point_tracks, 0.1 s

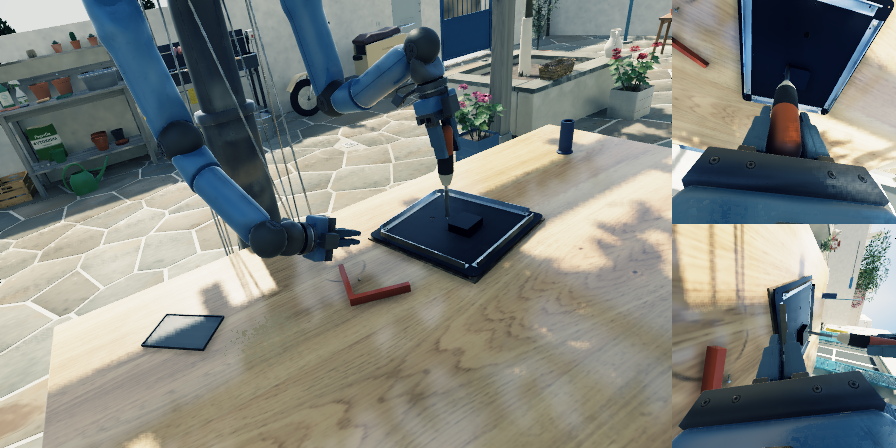R 39 30 969, 78 0 63, 10 -99 -12, 9. L 249 -167 933, 32 89 31, 72 -45 54, 38. Base. Camera 1342, -16 -86 -49
0: (309.6, 237.2, 0.894)
1: (351.1, 242.3, 0.971)
2: (352.4, 229.8, 0.967)
10: (433.1, 95.2, 0.895)
11: (453.8, 143.9, 0.949)
12: (439.0, 153.0, 0.918)
base: (0.000, 0.000, 0.000)

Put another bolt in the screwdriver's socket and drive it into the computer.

0: (315.1, 233.6, 0.889)
1: (352.6, 244.2, 0.973)
2: (352.1, 231.6, 0.978)
10: (433.8, 98.5, 0.899)
11: (453.3, 147.5, 0.950)
12: (440.9, 155.3, 0.923)
